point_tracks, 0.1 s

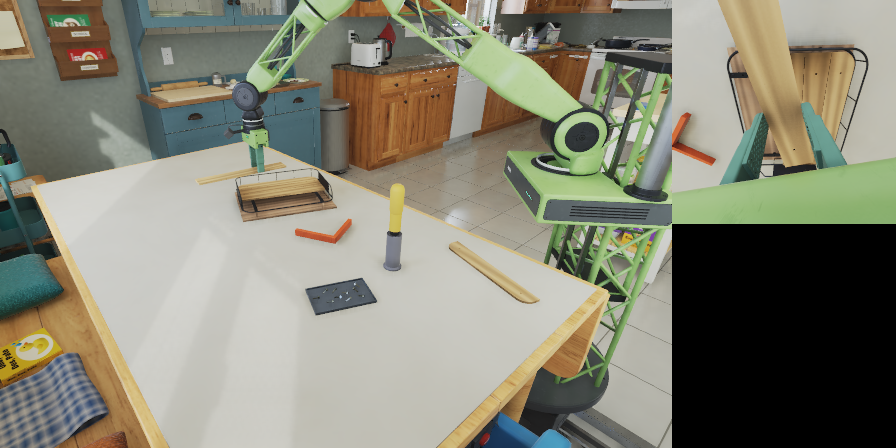R -259 -182 1352, 0 88 48, -53 -40 75, 44. Base. Camera 600, -1 -89 -47
0: (253.4, 132.5, 1.294)
1: (260.8, 171.0, 1.328)
2: (253.4, 165.3, 1.375)
base: (0.000, 0.000, 0.000)

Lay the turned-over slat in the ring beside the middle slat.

0: (261.8, 133.5, 1.297)
1: (267.9, 171.5, 1.335)
2: (262.1, 166.2, 1.376)
